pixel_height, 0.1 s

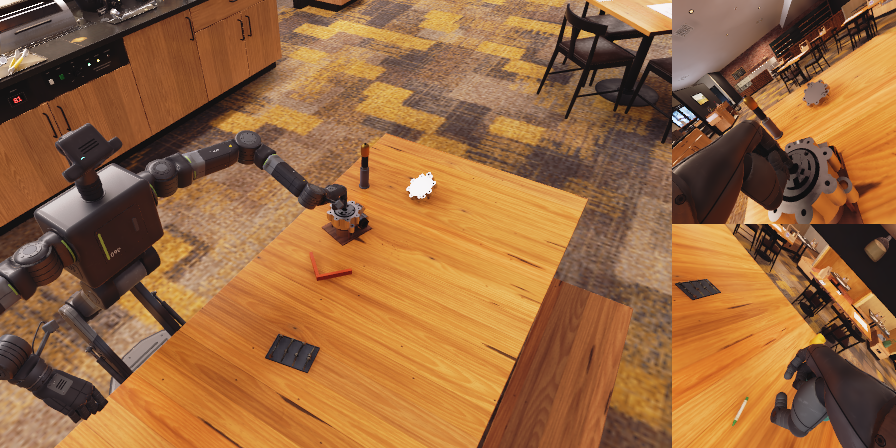R -586 1080 567, 0 100 0, 97 0 -23, 11, tips 17 29 106, 17 65 108, 6 44 74, -10 40 66, -21 39 60. L 7 1253 1471, 26 94 23, -50 33 -80, 0, tips 21 -44 81, 18 -48 125, 6 -43 74, -10 -40 66, -22 -39 59. Base. Camera 1383, -1 67 74, 100 2 0

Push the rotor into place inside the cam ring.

R088407303500500500499t500500500i500500500m500500500r500500500l500500500 L343206124t500500500i500500500m500500500r500500500 B500500500
